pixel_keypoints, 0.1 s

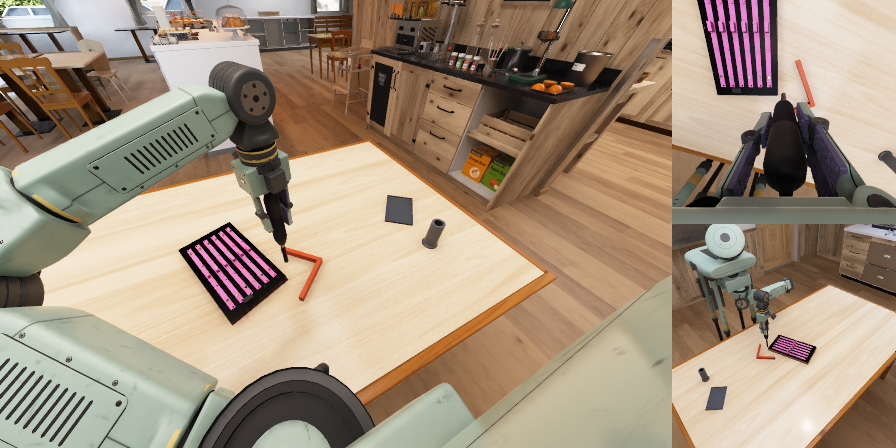R -131 -10 488, 0 71 71, 68 -52 52, 31. Base. Head -26 45. Camera 550, 0 -71 -71

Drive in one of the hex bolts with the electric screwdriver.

R410433514421506527428498495
